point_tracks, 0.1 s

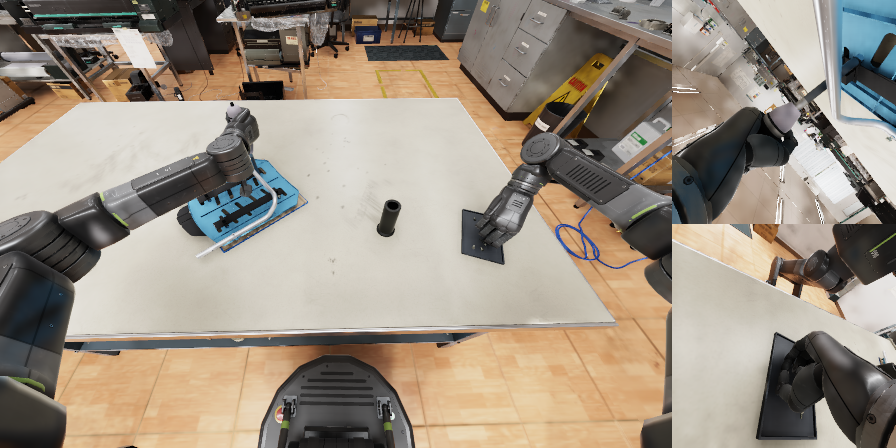R 396 39 579, -5 59 81, -54 66 -52, 0, tips 18 40 106, 19 53 108, 6 43 74, -10 40 66, -21 40 59. L -289 -265 603, -76 -47 45, -65 54 -54, 0, tips 36 -63 103, 20 -35 71, 6 -34 71, -9 -30 66, -21 -28 65. Base. Camera 1253, 0 -59 -81
0: (522.1, 208.7, 0.482)
1: (489.0, 235.6, 0.585)
2: (487.5, 241.0, 0.574)
3: (0.018, 0.040, 0.106)
4: (0.019, 0.053, 0.108)
5: (0.006, 0.043, 0.074)
6: (-0.010, 0.040, 0.066)
7: (-0.021, 0.040, 0.059)
10: (254.3, 137.8, 0.549)
11: (224.3, 125.9, 0.598)
12: (231.0, 123.6, 0.609)
13: (0.036, -0.063, 0.103)
14: (0.020, -0.035, 0.071)
15: (0.006, -0.034, 0.071)
16: (-0.009, -0.030, 0.066)
17: (-0.021, -0.028, 0.065)
base: (0.000, 0.000, 0.000)

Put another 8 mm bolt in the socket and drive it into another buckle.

0: (523.9, 206.4, 0.478)
1: (490.1, 233.9, 0.580)
2: (488.6, 239.3, 0.570)
3: (0.019, 0.042, 0.105)
4: (0.020, 0.049, 0.106)
5: (0.006, 0.043, 0.071)
6: (-0.010, 0.040, 0.063)
7: (-0.021, 0.040, 0.056)
10: (254.3, 138.0, 0.549)
11: (224.4, 126.0, 0.598)
12: (231.1, 123.8, 0.609)
13: (0.034, -0.065, 0.102)
14: (0.021, -0.045, 0.054)
15: (0.006, -0.045, 0.056)
16: (-0.011, -0.044, 0.054)
17: (-0.022, -0.041, 0.046)
